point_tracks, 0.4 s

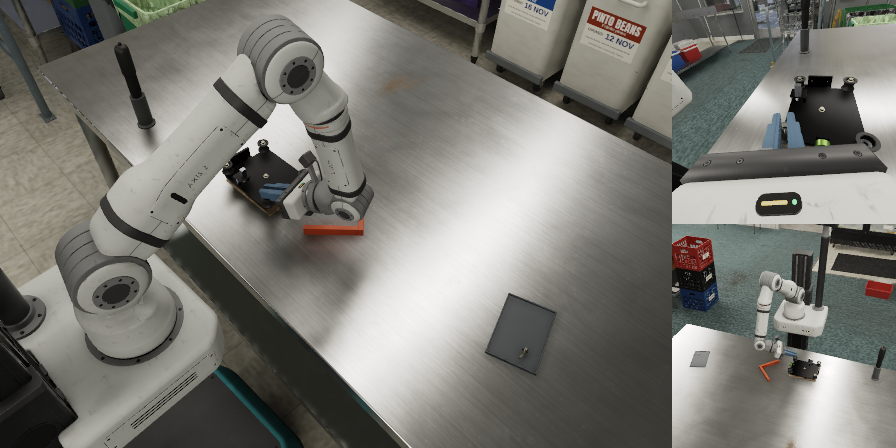R -149 -72 1188, -81 -11 58, 50 -64 58, 8. Base. Camera 923, -1 -66 -75
0: (309.6, 194.4, 1.119)
1: (263.1, 194.0, 1.180)
2: (270.3, 186.4, 1.196)
base: (0.000, 0.000, 0.000)

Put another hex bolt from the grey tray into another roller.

0: (309.4, 195.1, 1.117)
1: (263.8, 193.6, 1.181)
2: (269.1, 188.1, 1.192)
